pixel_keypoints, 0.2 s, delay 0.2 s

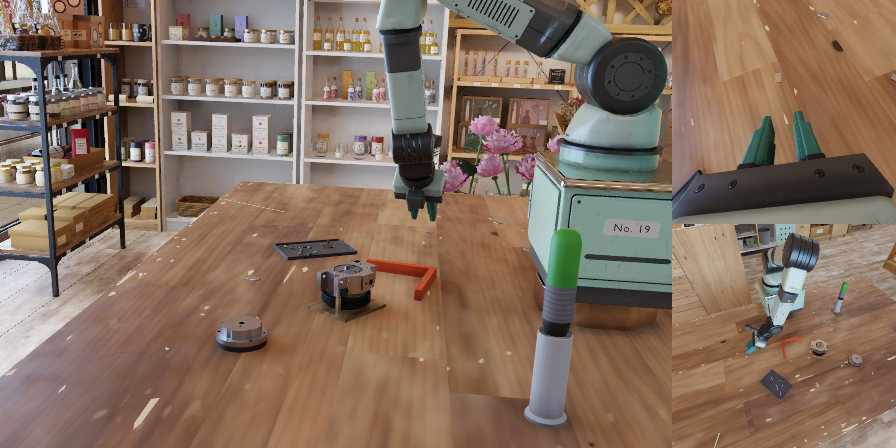R 183 -25 1496, 19 55 81, 95 11 -30, 28. Camera 430, 3 -97 -26

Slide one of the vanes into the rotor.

R579457557582476561603479559
